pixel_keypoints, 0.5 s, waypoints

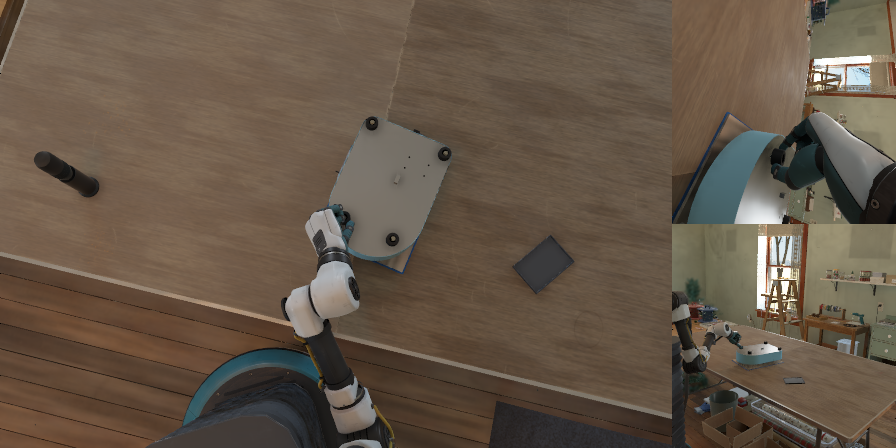R 12 -11 1176, 48 -37 79, -73 -67 13, 12, tips 15 27 124, 15 63 126, 7 44 64, -10 43 57, -22 41 52. Base. Camera 1259, 0 -19 -98

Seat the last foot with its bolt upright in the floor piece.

R476527503508496504501486502t501509498i501491498m500500500r500500500l501500499 B500500500
